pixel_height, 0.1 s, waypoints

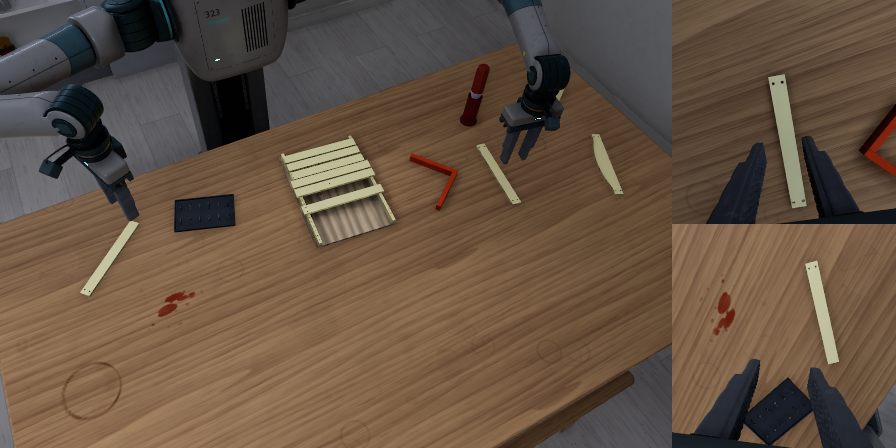R -417 914 671, 0 100 0, -73 0 68, 52. L 462 1031 923, 0 100 0, -96 0 -28, 40. Base. Camera 1133, 2 82 57, 100 -2 0

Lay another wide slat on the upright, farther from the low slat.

R122204218500500500500 L503163048500501500500 B500500500
